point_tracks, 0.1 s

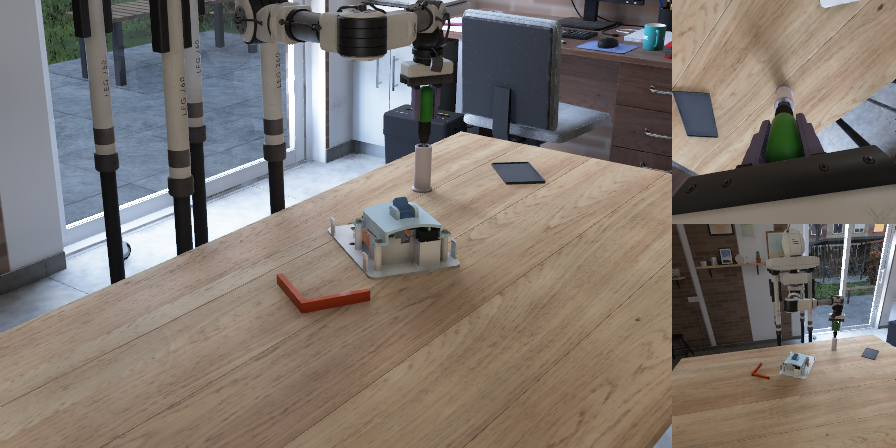R 203 -251 2213, 0 93 38, -92 14 -35, 34. Base. Camera 779, 0 -93 -37
0: (426.2, 60.7, 2.168)
1: (434.7, 111.6, 2.223)
2: (413.5, 114.0, 2.204)
base: (0.000, 0.000, 0.000)

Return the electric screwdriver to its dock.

0: (426.0, 63.4, 2.170)
1: (432.7, 114.4, 2.223)
2: (415.4, 116.4, 2.208)
